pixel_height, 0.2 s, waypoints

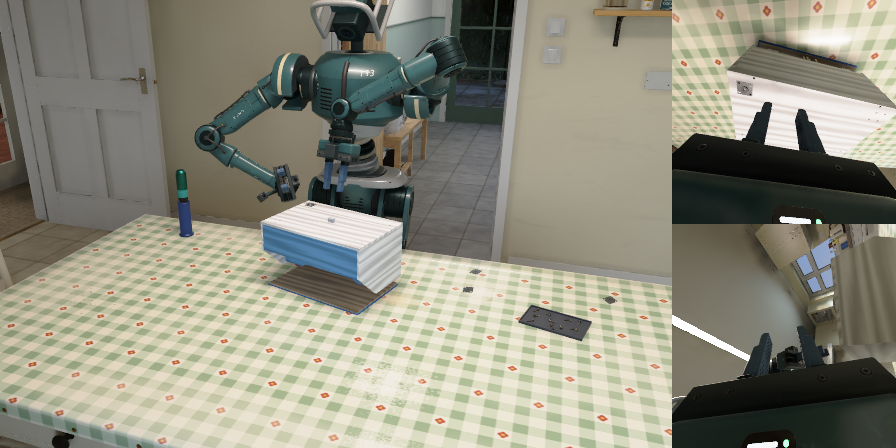R -159 528 1722, 1 -44 -90, 25 87 -42, 36. L -7 509 1592, -15 97 -21, 81 0 -58, 34. Base. Camera 757, 0 36 93, 100 0 0

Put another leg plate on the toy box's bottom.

R282178229500500500500 L333185248500500500500 B501529500
